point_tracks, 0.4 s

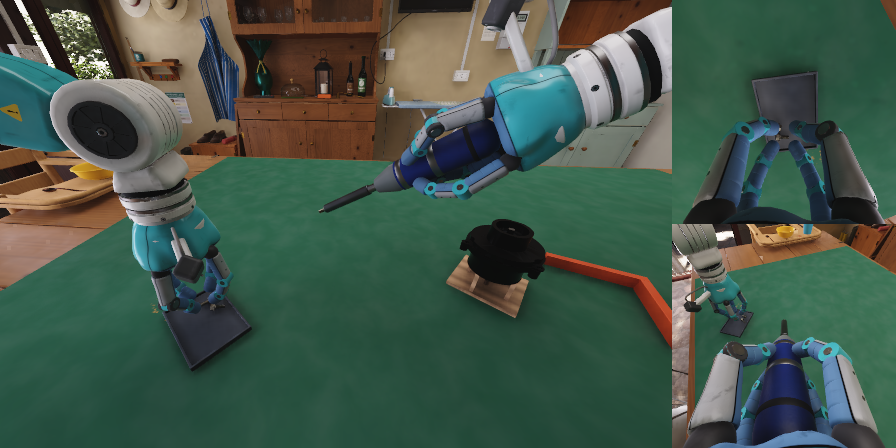R 95 -65 268, -73 28 62, 68 28 67, 28, tips 0 -21 122, 21 0 122, 0 21 123, -21 0 122. L -180 94 321, 0 85 53, -11 52 -84, 20, tips 0 17 123, 16 0 123, 0 -17 123, -17 0 123. Base. Head 0 32. Camera 297, 0 -85 -53
0: (561.6, 100.8, 0.193)
1: (410.0, 154.9, 0.252)
2: (429.0, 173.8, 0.284)
3: (0.000, -0.021, 0.122)
4: (0.021, 0.000, 0.122)
5: (0.000, 0.021, 0.123)
6: (-0.021, 0.000, 0.122)
10: (167.1, 215.9, 0.257)
11: (191.1, 305.5, 0.304)
12: (208.7, 282.4, 0.337)
13: (0.000, 0.017, 0.123)
14: (0.016, 0.000, 0.123)
15: (0.000, -0.017, 0.123)
16: (-0.017, 0.000, 0.123)
base: (0.000, 0.000, 0.000)
head: (0.003, 0.552)

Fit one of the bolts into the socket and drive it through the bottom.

0: (598.0, 15.2, 0.204)
1: (459.7, 117.0, 0.274)
2: (474.1, 129.2, 0.292)
3: (0.001, 0.007, 0.104)
4: (-0.021, 0.005, 0.086)
5: (0.002, -0.023, 0.083)
6: (0.018, 0.005, 0.090)
10: (178.3, 212.3, 0.270)
11: (195.8, 297.9, 0.318)
12: (219.0, 278.4, 0.349)
14: (0.017, 0.000, 0.123)
15: (0.000, -0.016, 0.123)
16: (-0.016, 0.000, 0.123)
